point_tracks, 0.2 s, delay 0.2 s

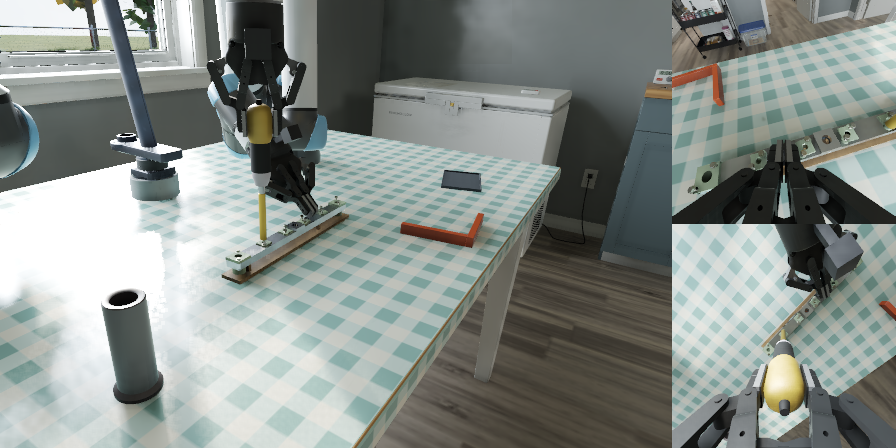R -109 -150 646, -2 92 38, 98 -6 20, 36. L -54 -38 822, 56 80 -22, -72 35 -60, 2. Camera 342, 3 -92 -39
0: (254.5, 26.4, 0.600)
1: (238.4, 118.2, 0.640)
2: (278.1, 117.7, 0.651)
10: (269.9, 152.1, 0.848)
11: (300.6, 204.3, 0.815)
12: (309.7, 200.4, 0.828)

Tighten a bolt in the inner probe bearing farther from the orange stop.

0: (273.0, 14.6, 0.614)
1: (260.1, 105.2, 0.655)
2: (290.7, 105.0, 0.664)
10: (270.7, 154.6, 0.848)
11: (300.5, 207.5, 0.815)
12: (311.3, 202.8, 0.831)
